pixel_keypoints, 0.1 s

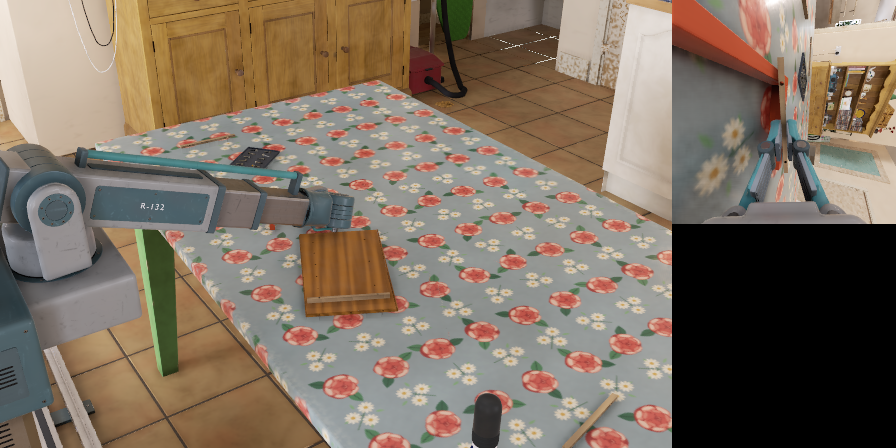R -89 -64 1898, -40 -16 90, -15 -96 -23, 5. Base. Camera 914, -2 -87 -50

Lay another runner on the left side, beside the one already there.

R481467499463462499461451499 B500500500
